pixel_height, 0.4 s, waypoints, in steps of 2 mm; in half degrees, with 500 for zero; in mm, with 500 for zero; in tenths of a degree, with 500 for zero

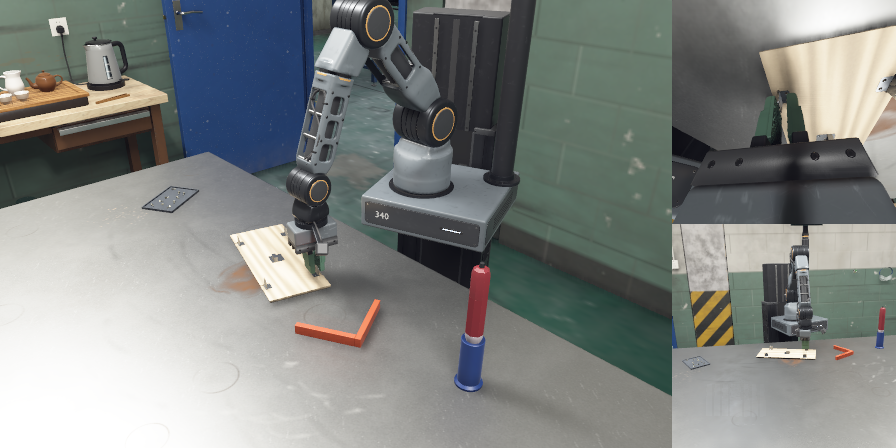R -58 682 1106, 3 100 1, -91 3 -41, 11. Base. Camera 1477, -1 47 88, 100 2 0

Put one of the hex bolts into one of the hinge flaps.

R311249411499500503500 B500500500
